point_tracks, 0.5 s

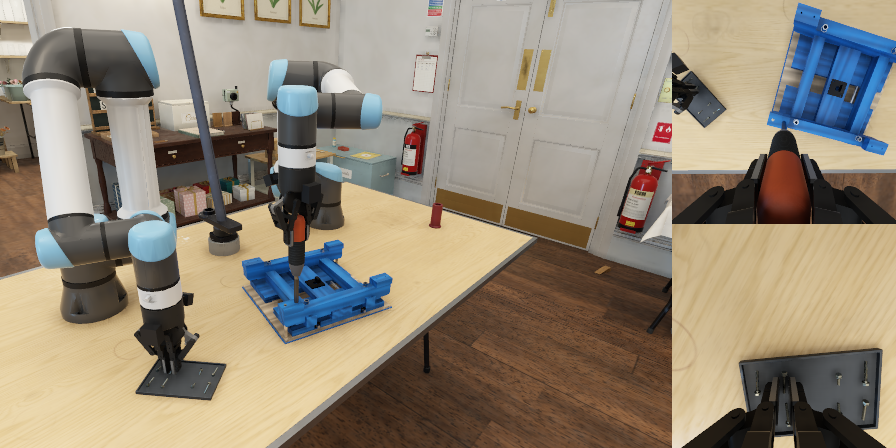R -336 280 849, -3 92 39, 99 10 -14, 10. L -84 18 894, -4 92 39, 68 -26 69, 36. Camera 624, 4 -92 -38
0: (162.4, 311.0, 0.803)
1: (163.1, 359.5, 0.851)
2: (176.7, 361.6, 0.847)
10: (296.1, 177.3, 0.847)
11: (305.3, 227.8, 0.913)
12: (285.8, 235.0, 0.875)

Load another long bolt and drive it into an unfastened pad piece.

0: (162.5, 311.6, 0.803)
1: (164.3, 360.3, 0.851)
2: (175.7, 362.0, 0.848)
10: (296.1, 180.1, 0.850)
11: (299.3, 232.5, 0.903)
12: (292.1, 235.2, 0.889)
